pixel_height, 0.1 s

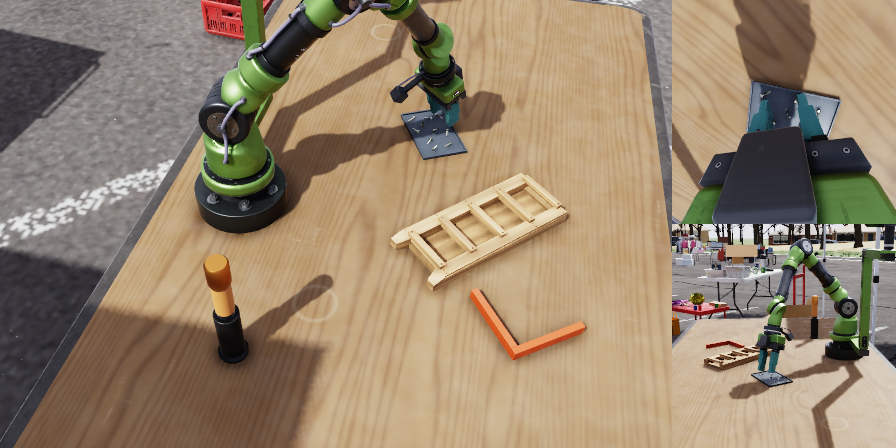R 236 842 1077, 25 93 26, 59 7 -81, 38. Camera 888, 1 74 67, 100 -1 0

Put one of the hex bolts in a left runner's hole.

R440114043515492482474
